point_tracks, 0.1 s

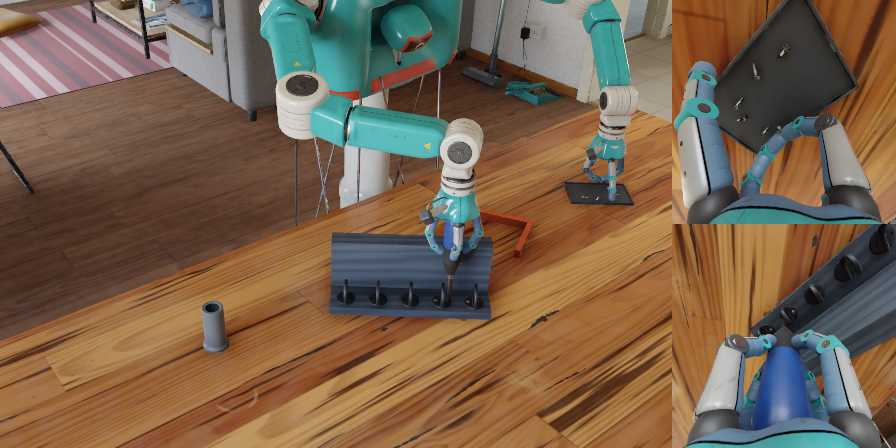R 214 44 1403, 1 84 54, -3 -54 84, 28, tips 0 -20 123, 20 0 122, 0 21 123, -22 0 122. L 652 -105 1873, 0 84 54, -100 0 -1, 0, tips 0 6 111, 86 0 116, 0 -5 111, -85 0 117. Base. Camera 1702, 0 -84 -54
0: (456.5, 190.4, 1.338)
1: (453.4, 254.2, 1.383)
2: (449.4, 239.4, 1.423)
3: (0.000, -0.020, 0.123)
4: (0.020, 0.000, 0.122)
5: (0.000, 0.021, 0.123)
6: (-0.022, 0.000, 0.122)
10: (609.3, 136.1, 1.809)
11: (595.7, 180.2, 1.873)
12: (603.8, 180.1, 1.874)
13: (0.000, 0.006, 0.111)
14: (0.086, 0.000, 0.116)
15: (0.000, -0.005, 0.111)
16: (-0.085, 0.000, 0.117)
base: (0.000, 0.000, 0.000)

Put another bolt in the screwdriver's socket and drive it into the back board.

0: (456.3, 191.2, 1.339)
1: (452.5, 252.6, 1.390)
2: (449.7, 242.4, 1.418)
3: (0.001, 0.012, 0.100)
4: (-0.021, 0.002, 0.087)
5: (0.002, -0.021, 0.088)
6: (0.019, 0.002, 0.091)
10: (609.3, 136.2, 1.808)
11: (595.7, 180.2, 1.873)
12: (603.8, 180.2, 1.873)
13: (0.000, 0.004, 0.110)
14: (0.085, 0.000, 0.117)
15: (0.000, -0.002, 0.109)
16: (-0.086, 0.000, 0.116)
